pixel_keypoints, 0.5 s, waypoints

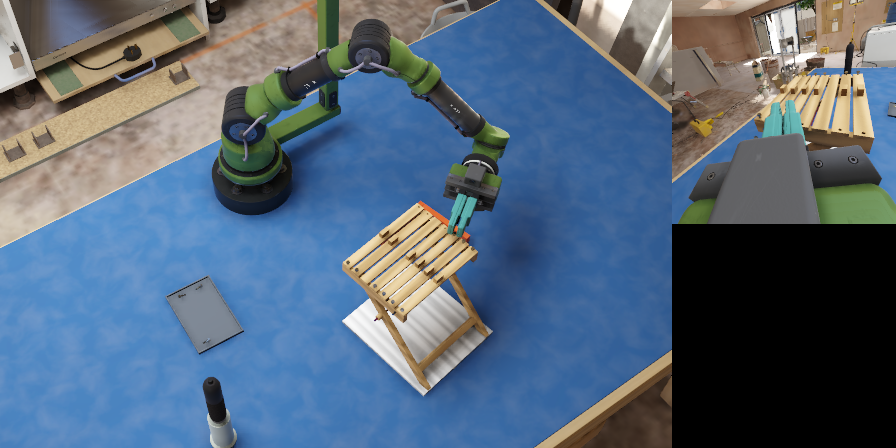R 216 4 1702, -37 74 -56, -93 -31 20, 6. Camera 1605, 0 -59 -81

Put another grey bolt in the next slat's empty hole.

R638430500630507500608498501
